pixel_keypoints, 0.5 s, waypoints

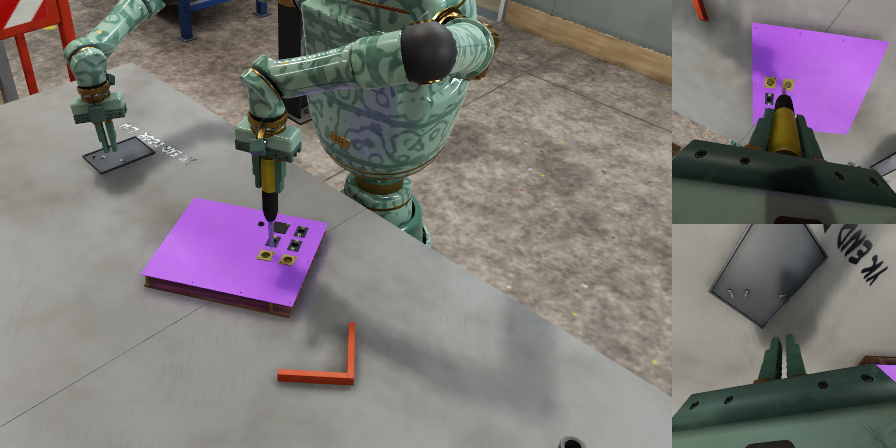R -528 -182 1626, 9 85 51, 98 -15 8, 8. L -125 -78 1308, -3 77 63, -93 -25 25, 30. Base. Camera 972, 4 -78 -63

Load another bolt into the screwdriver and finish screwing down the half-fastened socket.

R252306517256372527268376520 L431354500423433499443440501 B500500500
